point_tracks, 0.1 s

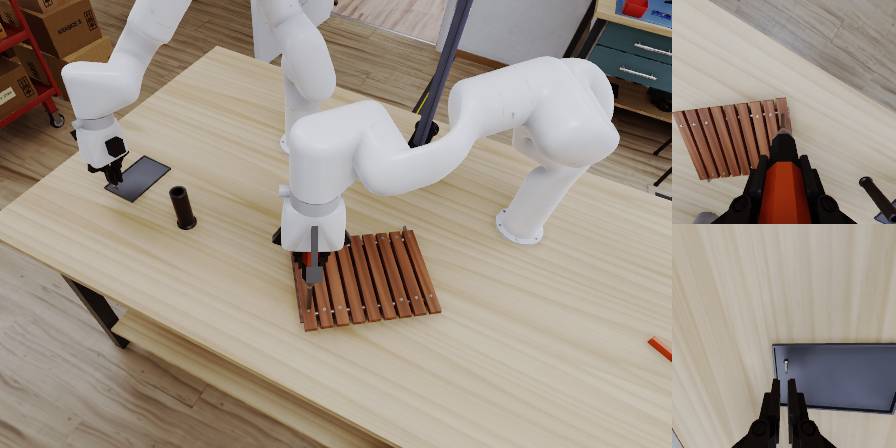R -565 -127 1110, -9 72 68, 50 -56 66, 7. L -44 54 767, -8 62 78, -100 -1 -10, 30. Camera 887, 8 -62 -78
0: (99.4, 132.1, 1.028)
1: (107.9, 175.7, 1.101)
2: (116.9, 170.5, 1.119)
10: (313.0, 209.8, 0.673)
11: (295.7, 253.8, 0.765)
12: (324.5, 253.8, 0.769)

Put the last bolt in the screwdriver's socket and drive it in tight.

0: (99.4, 132.1, 1.028)
1: (107.6, 175.8, 1.100)
2: (117.1, 170.4, 1.119)
10: (312.9, 211.0, 0.676)
11: (304.4, 254.7, 0.768)
12: (315.8, 254.7, 0.770)
